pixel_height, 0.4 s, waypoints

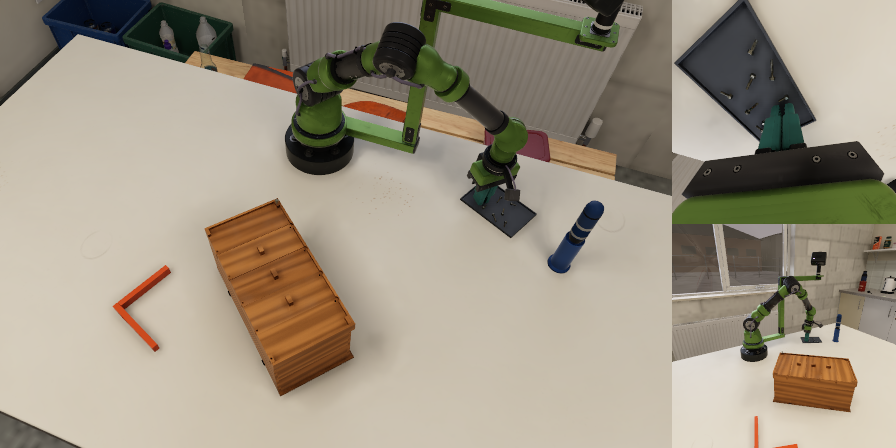R 348 998 786, -3 100 6, -93 0 -37, 6. Camera 1014, 1 82 58, 100 -1 0

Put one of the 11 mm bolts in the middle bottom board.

R481193028499501500494
